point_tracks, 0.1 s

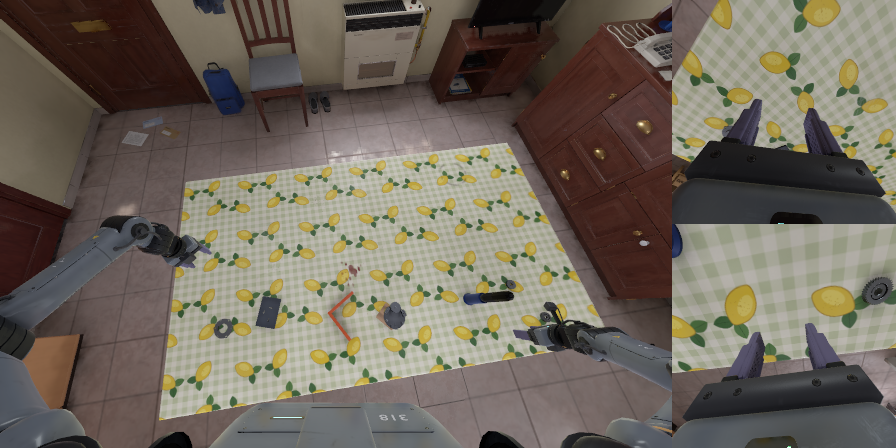R 704 400 828, -1 36 93, 98 -16 7, 58. L -500 123 819, 1 37 93, 70 -66 26, 60. Base. Head 0 69. Camera 981, 0 -36 -93
0: (555.4, 334.6, 0.717)
1: (515.6, 333.2, 0.826)
2: (535.3, 329.2, 0.831)
10: (176.3, 247.9, 0.708)
11: (207.5, 249.0, 0.830)
12: (188.6, 264.4, 0.809)
base: (0.000, 0.000, 0.000)
head: (0.000, 1.200)

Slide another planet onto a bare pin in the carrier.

0: (555.7, 334.5, 0.716)
1: (515.8, 333.2, 0.826)
2: (535.5, 329.1, 0.831)
10: (176.5, 247.8, 0.708)
11: (207.6, 249.0, 0.830)
12: (188.7, 264.4, 0.809)
base: (0.058, -0.009, -0.008)
head: (-0.002, 1.200)
